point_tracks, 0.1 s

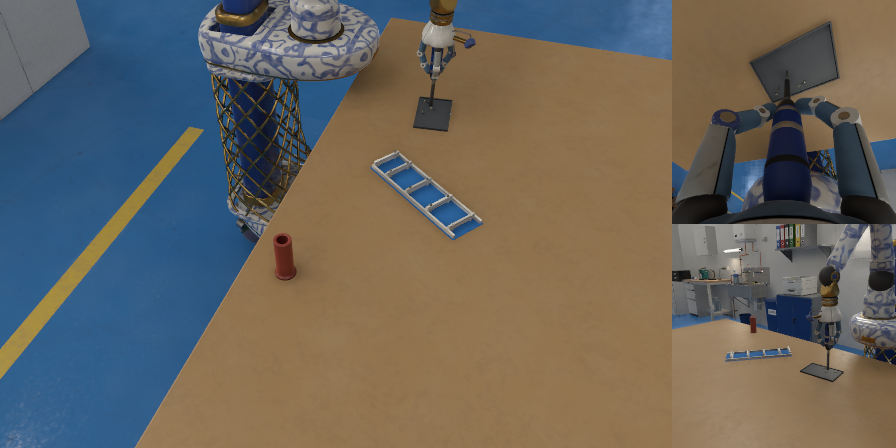R 268 -420 1732, -1 68 73, -91 30 -28, 20, tips 0 -17 146, 22 10 146, -10 8 145. Base. Camera 1056, -1 -71 -71
0: (438.6, 29.6, 1.644)
1: (439.4, 67.6, 1.738)
2: (426.7, 70.9, 1.727)
3: (0.000, -0.017, 0.146)
4: (0.022, 0.010, 0.146)
5: (-0.010, 0.008, 0.145)
base: (0.000, 0.000, 0.000)

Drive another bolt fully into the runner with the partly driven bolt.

0: (438.6, 30.2, 1.645)
1: (439.4, 68.2, 1.739)
2: (426.8, 71.5, 1.728)
3: (0.002, 0.009, 0.130)
4: (-0.018, -0.009, 0.116)
5: (0.023, -0.006, 0.118)
